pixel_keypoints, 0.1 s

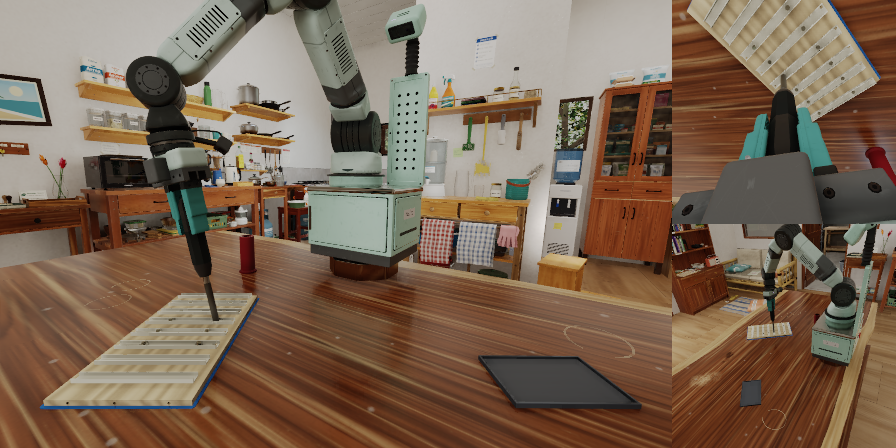R -242 4 509, 16 97 16, -83 5 55, 28. Camera 270, 1 -99 -16

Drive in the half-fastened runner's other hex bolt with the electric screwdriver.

R310406505343507519338510489
